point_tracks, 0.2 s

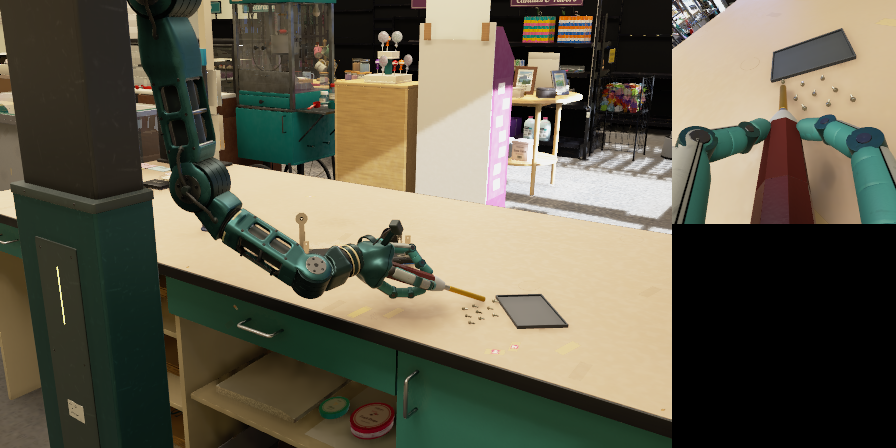R 173 113 1320, 88 35 32, -19 88 -44, 24, tips 0 -21 151, 18 11 151, -16 9 151. Base. Camera 543, -1 -96 -28
0: (370.4, 260.2, 1.281)
1: (425.0, 270.4, 1.329)
2: (422.0, 291.2, 1.310)
3: (0.000, -0.021, 0.151)
4: (0.018, 0.011, 0.151)
5: (-0.016, 0.009, 0.151)
base: (0.000, 0.000, 0.000)

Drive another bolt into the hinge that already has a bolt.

0: (370.4, 259.9, 1.281)
1: (424.4, 273.9, 1.326)
2: (422.4, 287.4, 1.313)
3: (-0.001, 0.004, 0.137)
4: (0.002, -0.013, 0.137)
5: (0.004, -0.013, 0.134)
